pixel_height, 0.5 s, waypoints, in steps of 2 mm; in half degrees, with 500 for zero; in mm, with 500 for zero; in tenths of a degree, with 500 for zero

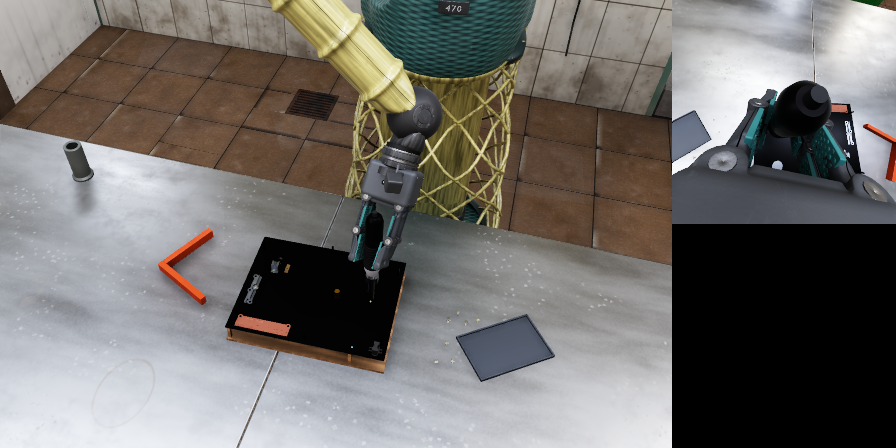R 55 787 678, -28 77 -58, -88 2 47, 29. Base. Camera 1762, 0 73 69, 100 0 0

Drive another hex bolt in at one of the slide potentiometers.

R294241493500498501471 B500500500
